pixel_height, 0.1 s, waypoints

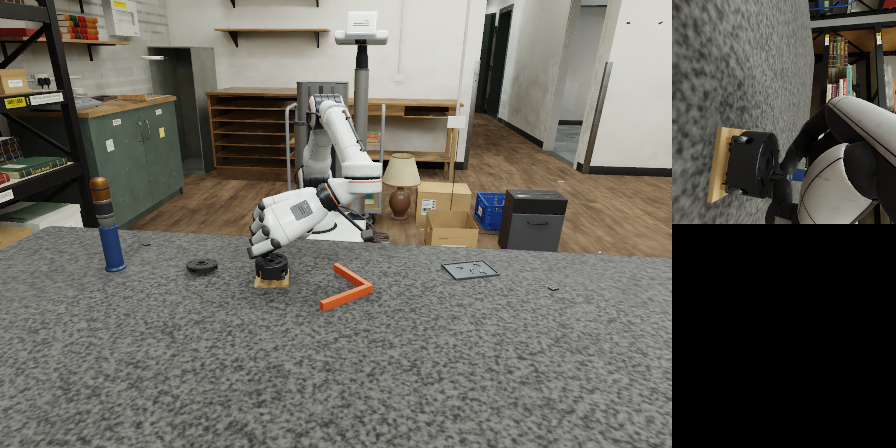R -171 426 908, -61 66 44, -62 -5 -78, 0, tips 25 51 154, 26 80 156, 9 64 89, -14 61 79, -31 60 72. Base. Camera 487, 0 36 93, 100 -1 0

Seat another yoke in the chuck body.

R260251060501500501500t502513493i503487493m500500500r500500500l501499501 B499499500
